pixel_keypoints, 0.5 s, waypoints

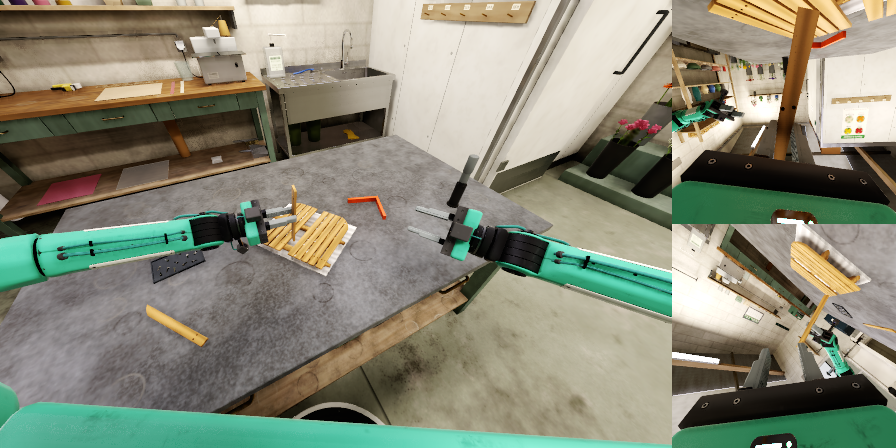R 195 -10 539, -84 -33 44, -35 94 4, 40. L -125 -25 616, 92 -22 33, -36 -80 47, 21. Base. Camera 602, 0 -72 -69

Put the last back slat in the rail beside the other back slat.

R608516632560491590559521527 L441496512487489455487497463 B500500500
